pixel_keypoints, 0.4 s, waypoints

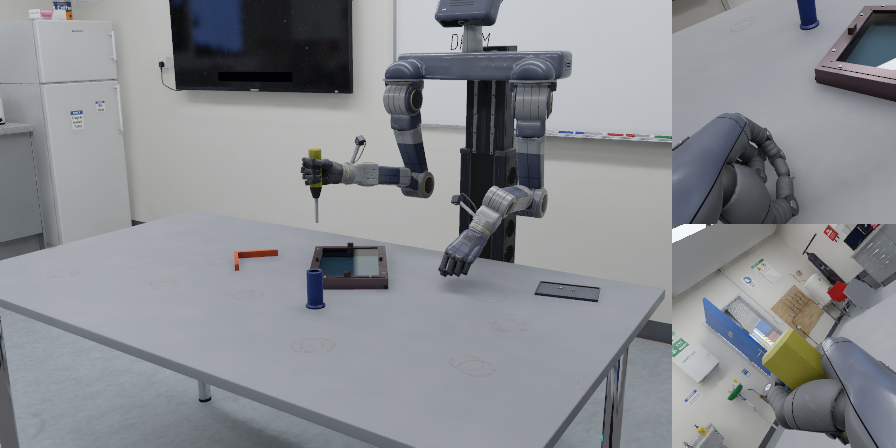R -80 -153 1929, -35 17 -92, -92 -22 31, 0, tips 36 65 102, 20 35 71, 5 34 71, -9 29 68, -21 29 65. L 294 138 1826, -24 86 45, 63 -22 75, 0, tips 18 -39 106, 20 -51 108, 7 -45 63, -10 -42 56, -22 -42 51. Base. Camera 602, -2 -97 -24

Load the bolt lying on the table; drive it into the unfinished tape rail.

R490408493481416492474414491t497509494i501510482m500512486r499514485l498512480 L626505496614562496610565496t501495498i500505498m500500500r501500500l501501501 B500500500
